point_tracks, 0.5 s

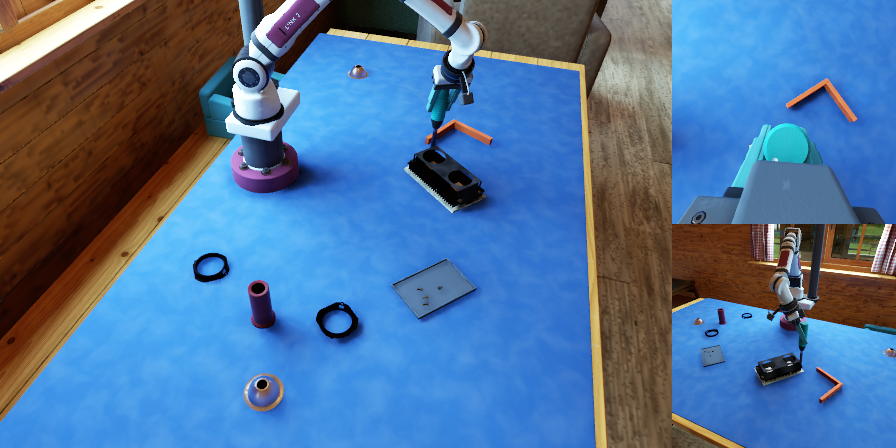R 253 -289 1211, -5 33 94, 99 -7 8, 33. Camera 814, 0 -71 -71
0: (451.3, 75.4, 1.098)
1: (427.3, 105.9, 1.209)
2: (448.5, 104.7, 1.214)

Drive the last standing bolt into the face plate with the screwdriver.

0: (451.3, 77.2, 1.101)
1: (433.9, 107.1, 1.214)
2: (441.8, 106.6, 1.215)
